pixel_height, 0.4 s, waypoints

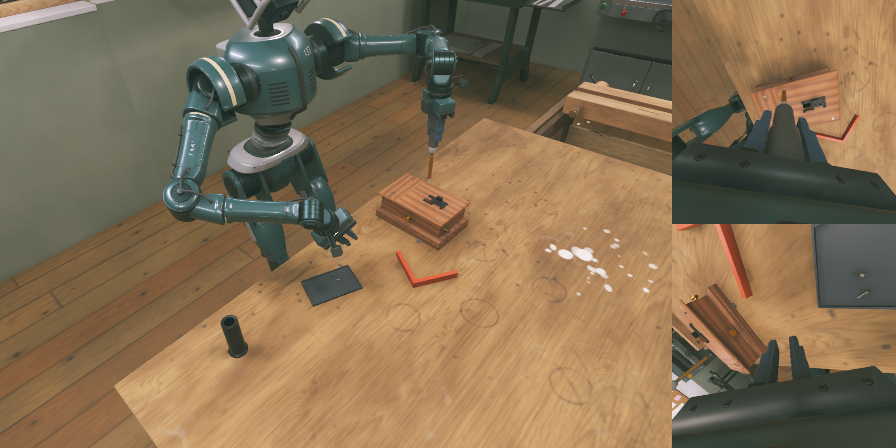R 3 814 896, 44 79 42, -76 58 -30, 16. L 262 626 1135, 0 100 0, 28 0 -96, 35. Base. Camera 905, -3 65 76, 100 5 0

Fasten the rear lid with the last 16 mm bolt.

R346246082506549536500 L433133280500500500465 B500500500
